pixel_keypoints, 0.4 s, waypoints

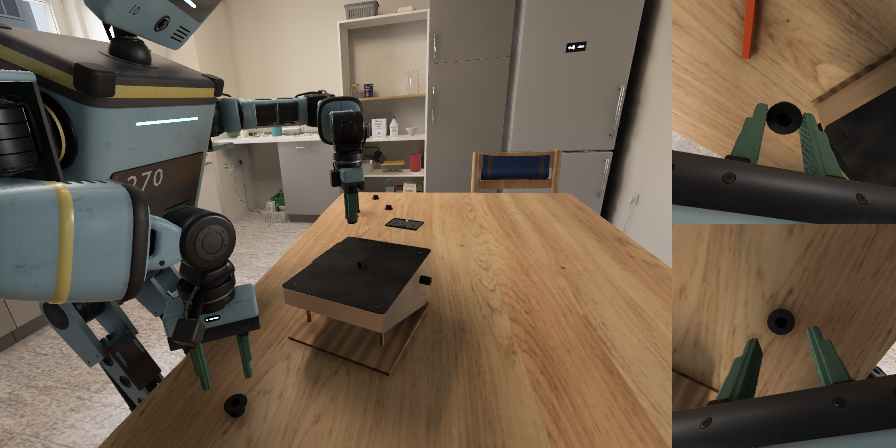R -155 211 478, 7 94 34, -94 17 -28, 46. L 38 -23 835, 6 94 33, 17 32 -93, 33. Base. Camera 419, -7 -94 -34

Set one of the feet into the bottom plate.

R375611500 L516420409520503416516493412
